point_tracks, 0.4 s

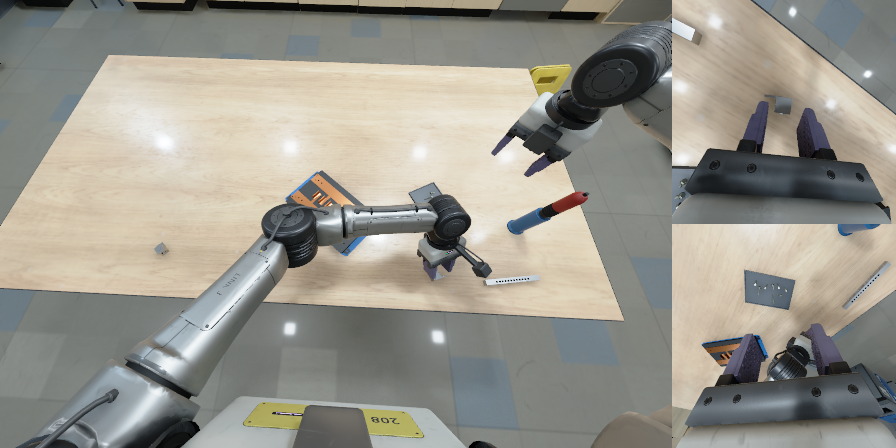R 358 -134 442, 0 36 93, 72 65 -25, 62. L 267 114 587, 19 75 64, -93 34 -13, 38. Base. Camera 642, 0 -36 -93
0: (578.4, 102.8, 0.330)
1: (498.0, 143.5, 0.452)
2: (536.1, 167.3, 0.432)
10: (442.2, 233.6, 0.511)
11: (427.1, 270.5, 0.584)
12: (446.3, 262.4, 0.591)
base: (0.000, 0.000, 0.000)

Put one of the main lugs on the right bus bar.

0: (578.3, 102.8, 0.330)
1: (498.0, 143.5, 0.452)
2: (536.1, 167.4, 0.432)
10: (437.6, 236.5, 0.534)
11: (423.6, 271.7, 0.606)
12: (442.2, 263.8, 0.614)
